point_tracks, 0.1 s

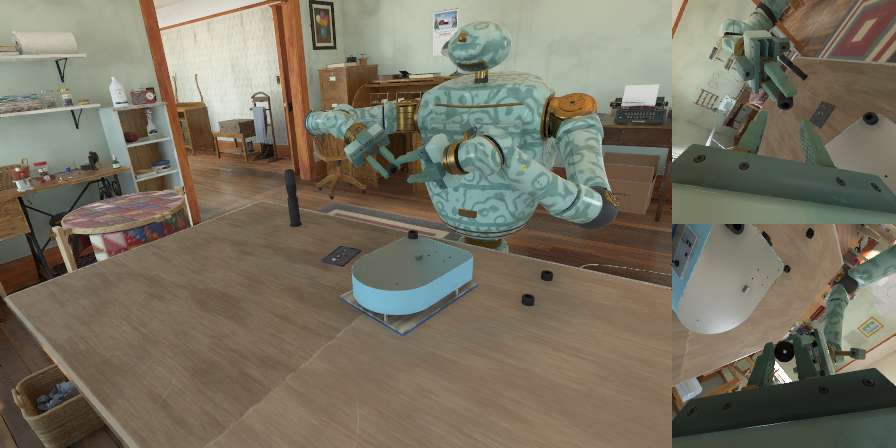R 136 -138 973, 57 69 -45, 78 -62 4, 26. L 168 -128 911, -62 5 78, 55 74 39, 46. Base. Camera 535, -8 -93 -37
0: (360.6, 139.5, 1.027)
1: (382.2, 173.4, 0.972)
2: (396.4, 162.2, 0.974)
10: (450.2, 159.0, 0.817)
11: (413.3, 179.3, 0.924)
12: (399.7, 157.1, 0.898)
base: (0.000, 0.000, 0.000)

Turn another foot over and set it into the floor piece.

0: (361.3, 138.6, 1.023)
1: (387.8, 167.8, 0.964)
2: (394.3, 162.6, 0.966)
10: (451.2, 163.0, 0.823)
11: (412.9, 177.1, 0.931)
12: (401.0, 155.1, 0.900)
